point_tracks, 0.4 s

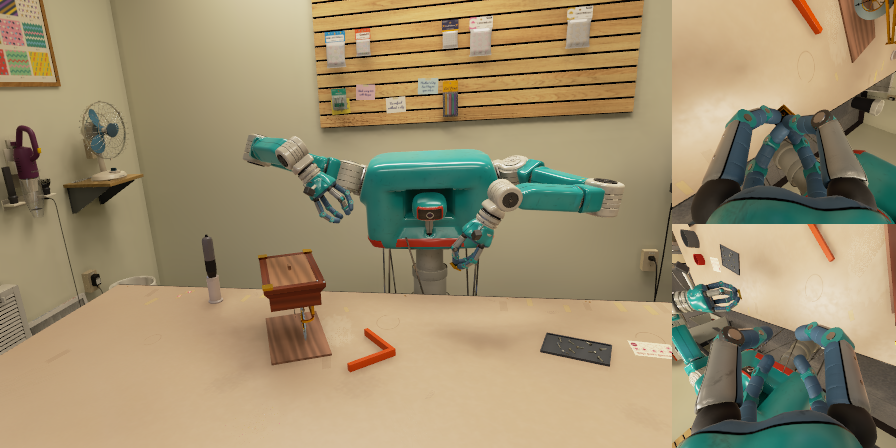R 19 -30 1302, 64 76 10, -36 18 92, 38, tips 0 -26 123, 25 0 123, 0 26 123, -25 0 123. L 328 103 1273, -47 82 32, -84 -29 -46, 0, tips 0 7 118, 13 0 122, 0 -1 116, -12 0 122. Base. Camera 643, -7 -96 -27
0: (313.6, 178.6, 1.289)
1: (346.0, 210.1, 1.275)
2: (338.1, 214.3, 1.328)
3: (0.000, -0.026, 0.123)
4: (0.025, 0.000, 0.123)
5: (0.000, 0.026, 0.123)
6: (-0.025, 0.000, 0.123)
10: (482.8, 224.5, 1.234)
11: (454.7, 260.3, 1.269)
12: (460.1, 262.3, 1.278)
13: (0.000, 0.007, 0.118)
14: (0.013, 0.000, 0.122)
15: (0.000, -0.001, 0.116)
16: (-0.012, 0.000, 0.122)
base: (0.000, 0.000, 0.000)

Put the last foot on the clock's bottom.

0: (313.1, 179.8, 1.291)
1: (346.5, 210.0, 1.275)
2: (338.9, 214.8, 1.328)
3: (0.000, -0.025, 0.123)
4: (0.026, 0.000, 0.123)
6: (-0.026, 0.000, 0.123)
10: (483.7, 223.5, 1.230)
11: (454.6, 258.9, 1.264)
12: (459.9, 261.0, 1.273)
13: (0.000, 0.000, 0.114)
14: (-0.007, 0.000, 0.109)
15: (0.000, 0.006, 0.111)
16: (0.008, 0.000, 0.109)
